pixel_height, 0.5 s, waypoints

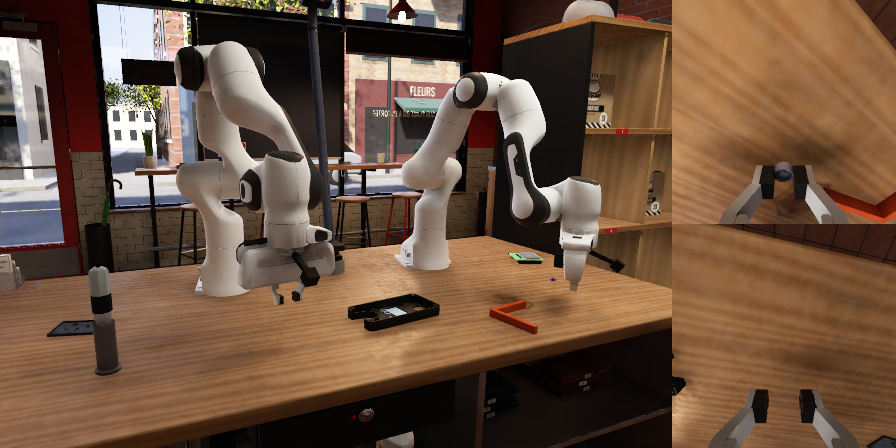R -97 310 866, -1 100 0, -85 0 -53, 26. L 639 385 1163, 0 100 -1, -52 -1 -85, 16. Camera 451, 0 18 98, 100 0 0

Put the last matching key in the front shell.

R287295140 L503282079500524500494
